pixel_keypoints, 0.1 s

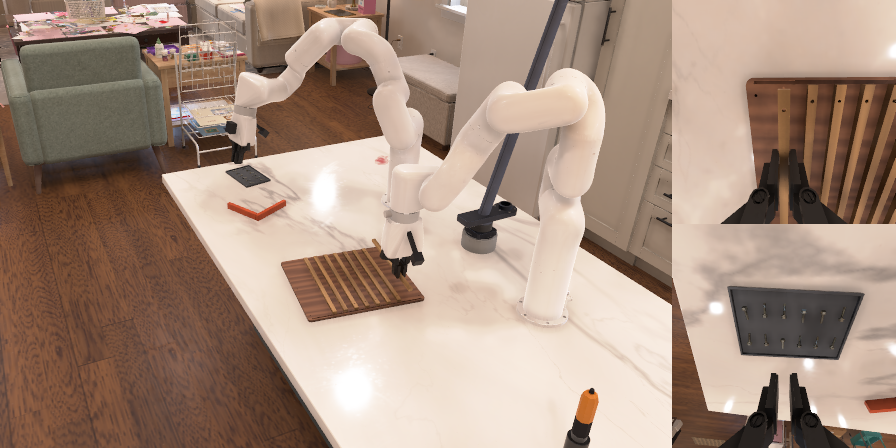R -335 -233 2228, -21 91 37, 63 41 -65, 11. L 165 112 1691, -2 87 49, -95 14 -29, 9. Camera 1740, 2 -87 -49

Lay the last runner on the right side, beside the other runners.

R407346500 L566504501558565501565563500
